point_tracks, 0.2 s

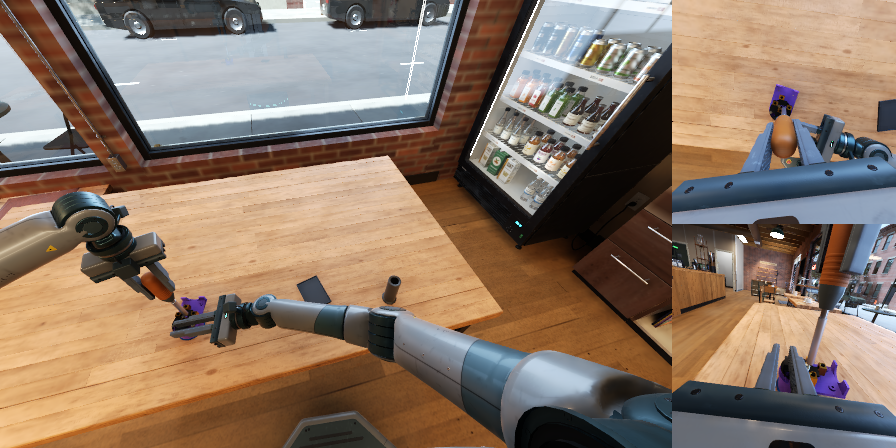R -438 292 693, -98 21 5, -12 -72 68, 17. L -439 164 623, -1 68 73, 87 -35 34, 34. Base. Camera 781, 0 -69 -73
0: (218.6, 319.8, 0.687)
1: (175.3, 334.9, 0.680)
2: (179.5, 321.4, 0.706)
10: (131.4, 261.1, 0.535)
11: (171.5, 283.8, 0.632)
12: (147.3, 293.5, 0.613)
base: (0.000, 0.000, 0.000)

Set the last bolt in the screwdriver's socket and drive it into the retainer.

0: (218.7, 319.8, 0.687)
1: (175.3, 334.9, 0.680)
2: (179.5, 321.4, 0.705)
10: (132.1, 261.0, 0.537)
11: (169.8, 284.5, 0.632)
12: (150.1, 292.4, 0.616)
